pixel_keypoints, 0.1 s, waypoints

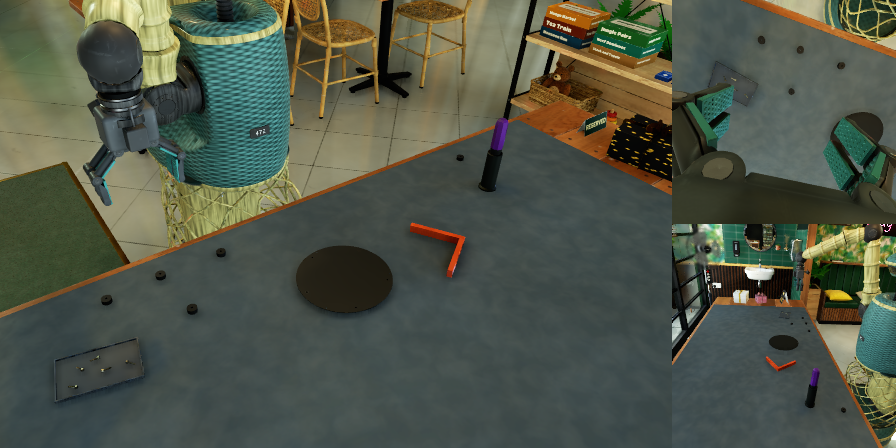R -330 -64 929, -3 79 61, 81 -34 47, 112. Camera 830, 3 -79 -61

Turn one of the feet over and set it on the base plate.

R291349501279457512332432491
